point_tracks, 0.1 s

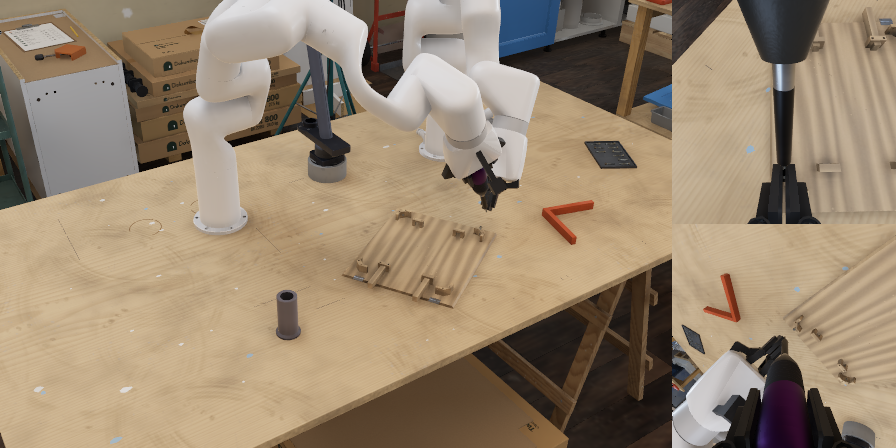R 276 -106 1536, 28 41 87, -86 51 4, 35. L 334 -54 1699, -26 96 2, -88 -25 39, 2. Camera 983, 0 -84 -54
0: (467.5, 138.5, 1.432)
1: (487.5, 162.1, 1.535)
2: (463.3, 176.4, 1.537)
10: (503.5, 144.7, 1.697)
11: (483.8, 196.8, 1.703)
12: (493.5, 199.2, 1.695)

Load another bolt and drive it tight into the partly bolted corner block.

0: (467.8, 139.5, 1.432)
1: (479.3, 166.4, 1.537)
2: (471.5, 173.0, 1.536)
10: (503.6, 144.3, 1.696)
11: (484.1, 196.5, 1.702)
12: (493.4, 198.8, 1.694)
